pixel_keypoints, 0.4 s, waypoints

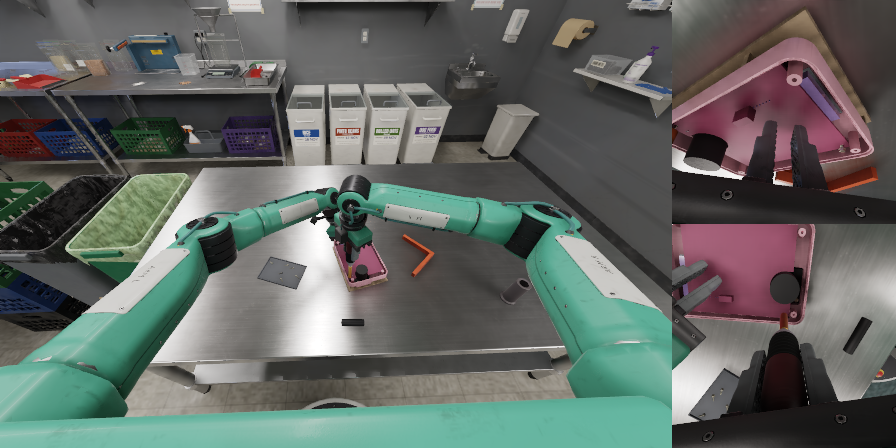R 44 81 665, 1 70 71, 53 60 -60, 30. L 60 80 833, 44 77 46, 47 -63 62, 14. Base. Camera 707, 0 -70 -72

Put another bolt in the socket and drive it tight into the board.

R518499497512537489518547508 L501493499517527500513536500 B500501500
